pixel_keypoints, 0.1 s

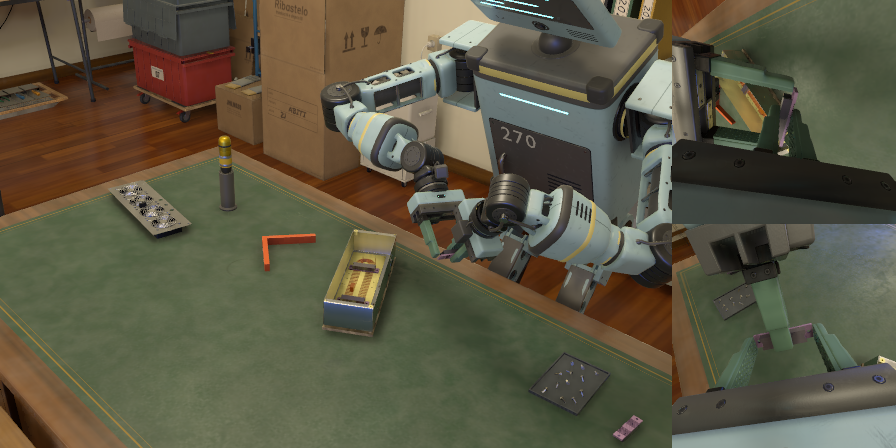R 231 49 1457, 24 89 -40, -92 8 -38, 68. L 236 57 1448, -30 47 83, 24 88 -41, 12. Base. Camera 918, 2 -88 -48

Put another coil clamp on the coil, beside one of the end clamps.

R597457500629533498599537502 L646499500620550501615533499 B500500500
